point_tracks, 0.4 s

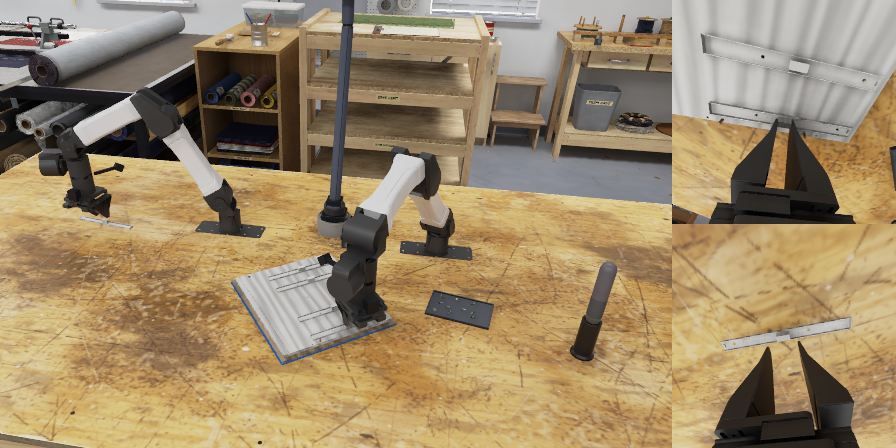R -690 -33 1587, -2 87 49, 95 17 -26, 35. L 29 211 1187, -2 87 49, 88 -22 42, 17. Camera 798, 2 -87 -49
0: (92.6, 174.8, 1.528)
1: (93.1, 210.4, 1.594)
2: (108.8, 213.5, 1.580)
10: (350.0, 273.7, 1.127)
11: (355.3, 316.1, 1.194)
12: (340.9, 321.0, 1.179)

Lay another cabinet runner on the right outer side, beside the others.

0: (92.6, 174.3, 1.527)
1: (93.1, 210.0, 1.594)
2: (108.8, 213.0, 1.579)
10: (350.0, 273.7, 1.127)
11: (358.2, 315.1, 1.197)
12: (337.8, 322.0, 1.176)
